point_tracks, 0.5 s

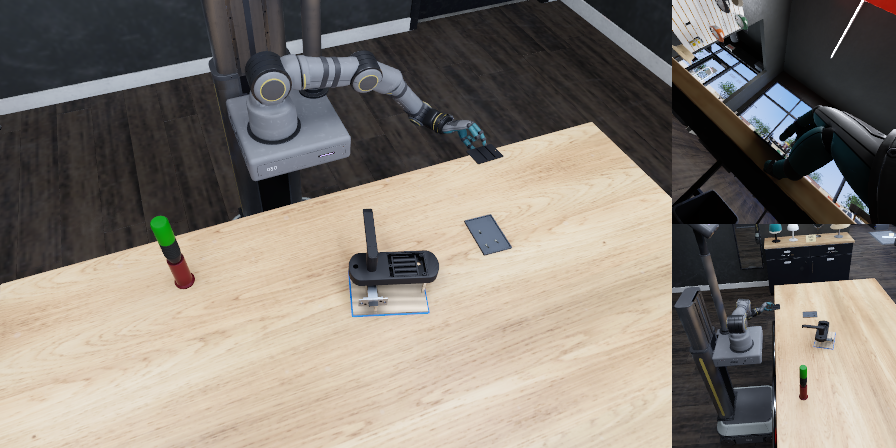R 428 -236 1495, 60 80 0, 35 -26 -90, 21, tips 12 16 104, 13 63 105, 5 37 63. Base. Camera 1789, 0 -62 -79
0: (453.5, 112.5, 1.494)
1: (473.3, 147.3, 1.513)
2: (481.7, 141.7, 1.476)
3: (0.012, 0.016, 0.104)
4: (0.013, 0.063, 0.105)
5: (0.005, 0.037, 0.063)
base: (0.000, 0.000, 0.000)

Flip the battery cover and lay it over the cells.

0: (455.2, 115.1, 1.489)
1: (475.1, 149.9, 1.508)
2: (483.5, 144.5, 1.471)
3: (0.013, 0.017, 0.104)
5: (0.005, 0.037, 0.062)
